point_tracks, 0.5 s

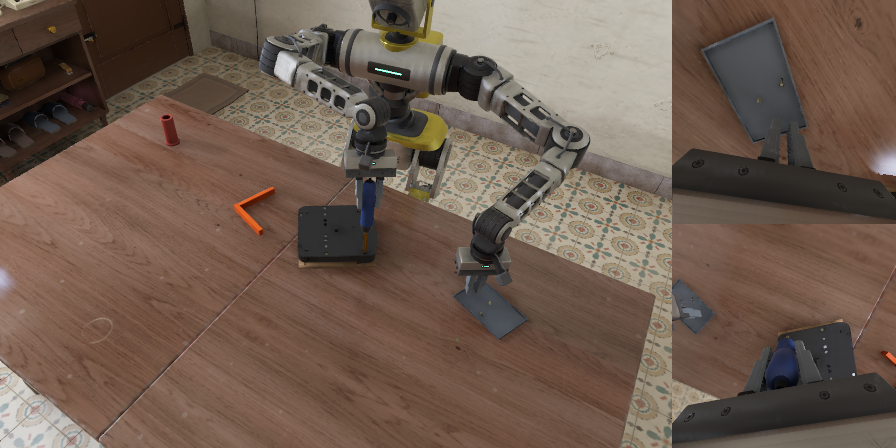R 75 -49 1155, 0 87 50, -100 2 -4, 30. L 328 152 1203, -1 71 70, -100 1 -3, 11. Base. Camera 1748, 1 -71 -70
0: (369.5, 152.4, 1.095)
1: (378.5, 201.3, 1.156)
2: (356.7, 201.7, 1.154)
10: (483.4, 253.1, 1.119)
11: (466.1, 287.1, 1.203)
12: (478.9, 286.9, 1.204)
base: (0.000, 0.000, 0.000)

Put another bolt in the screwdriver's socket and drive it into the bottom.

0: (369.8, 150.0, 1.092)
1: (372.4, 199.3, 1.152)
2: (363.6, 199.5, 1.151)
10: (483.4, 253.5, 1.119)
11: (466.1, 287.4, 1.203)
12: (478.9, 287.2, 1.203)
